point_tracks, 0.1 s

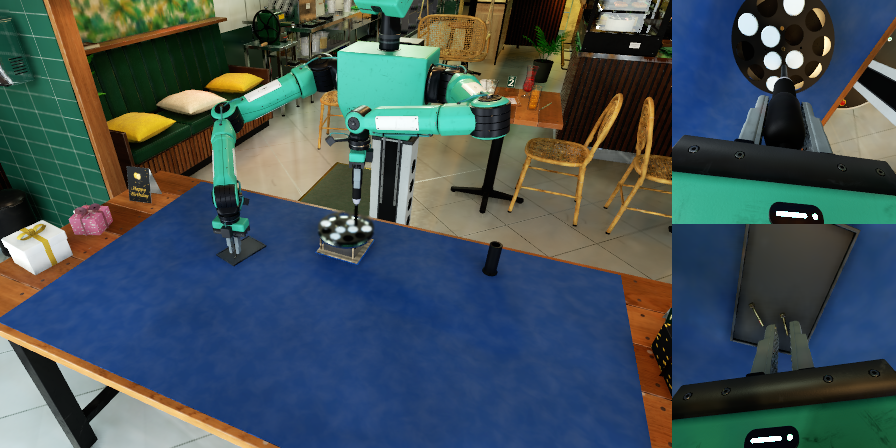R -346 86 1480, 1 83 55, 97 12 -19, 14. L 71 -139 1407, 0 84 55, 16 -54 83, 35. Base. Camera 915, 0 -84 -55
0: (229.1, 218.8, 1.414)
1: (229.6, 247.6, 1.484)
2: (238.7, 248.8, 1.477)
10: (358.0, 146.1, 1.341)
11: (357.7, 176.6, 1.429)
12: (355.8, 184.4, 1.384)
base: (0.000, 0.000, 0.000)

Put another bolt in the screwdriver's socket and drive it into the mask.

0: (229.1, 219.0, 1.414)
1: (229.6, 247.8, 1.483)
2: (238.7, 249.0, 1.477)
10: (358.0, 147.6, 1.344)
11: (357.3, 180.5, 1.417)
12: (356.6, 183.3, 1.401)
